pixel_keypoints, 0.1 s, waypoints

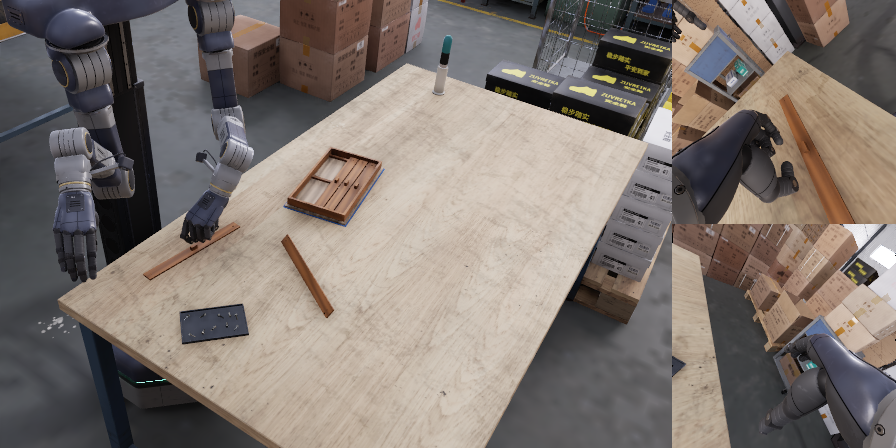R -491 73 1291, -1 91 42, 27 41 -87, 96, tips 15 -12 123, 21 106 124, 4 106 125, -13 107 122, -28 104 102. L -341 38 1635, -6 78 62, 64 -45 62, 15, tips 17 -26 106, 17 -68 107, 6 -44 74, -10 -40 66, -21 -39 59. Base. Camera 1115, 7 -78 -62

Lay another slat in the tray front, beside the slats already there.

R247471499258534500255573500 L358466501365518500357526503t500500500i500501500m500500499r500500500l500500499 B500500500
